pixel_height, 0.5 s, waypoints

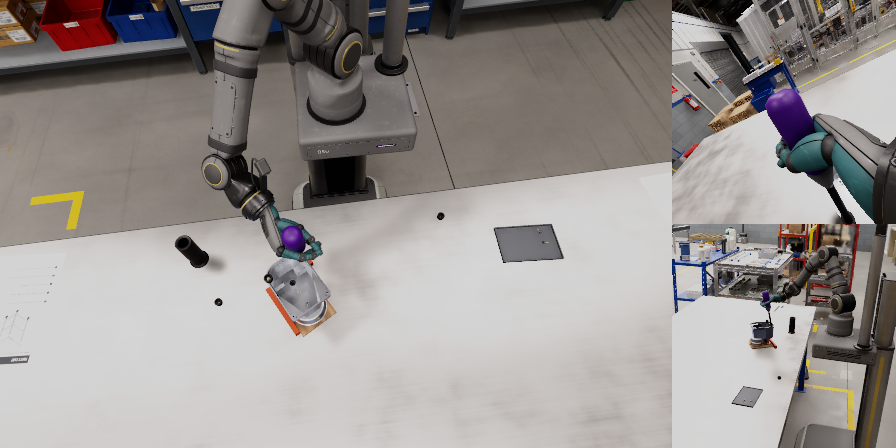R -57 608 273, 94 32 -8, -14 19 -97, 0, tips 17 48 98, 17 54 103, 5 38 100. Base. Camera 870, -4 89 46, 100 4 0

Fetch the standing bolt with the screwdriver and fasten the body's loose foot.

R311240265495499488500t502522484i499491497m499495497 B500500500
